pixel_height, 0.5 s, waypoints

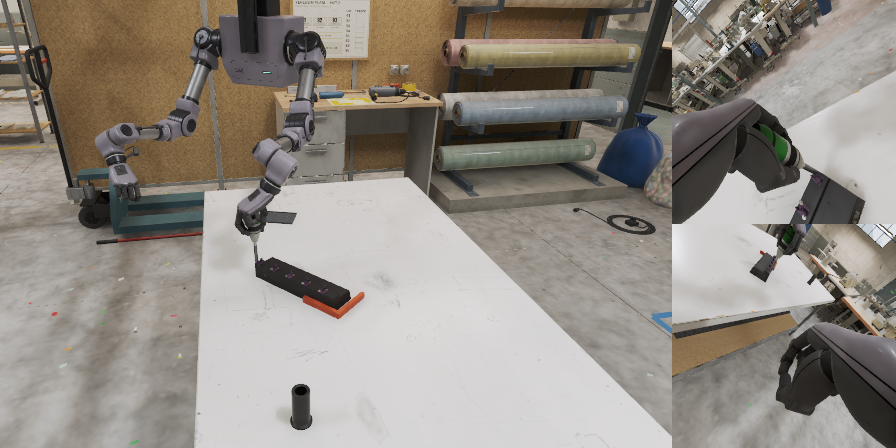R -705 688 1515, 0 100 0, 63 0 -77, 0, tips 15 41 108, 21 50 109, 5 44 70, -11 40 62, -27 38 56. L -242 660 1263, 2 100 1, 93 -2 37, 29, tips 15 -20 124, 22 -64 125, 5 -64 124, -12 -43 56, -28 -40 51. Base. Camera 831, 1 45 89, 100 -2 0

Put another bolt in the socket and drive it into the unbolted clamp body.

R133201143500500500501t501502499i500499499m500500500r500500500l500500500 L252230165500500500485t504469491i499517494m499515493r500500500l500500500 B500500500
